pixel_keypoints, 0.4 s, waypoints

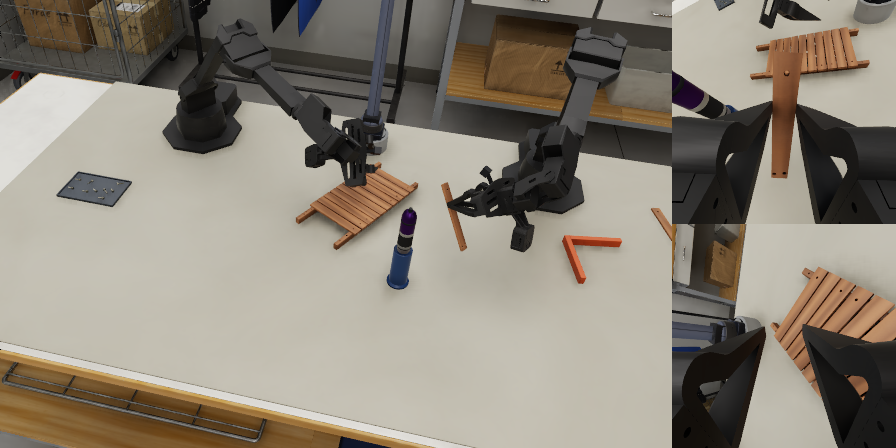R 87 -151 1290, 47 9 88, 4 99 -12, 34. L 243 -40 1108, -71 15 69, 63 -29 72, 20. Camera 887, 4 -73 -69

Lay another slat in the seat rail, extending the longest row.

R498397496529389485533417486 L653435537599435517593443520
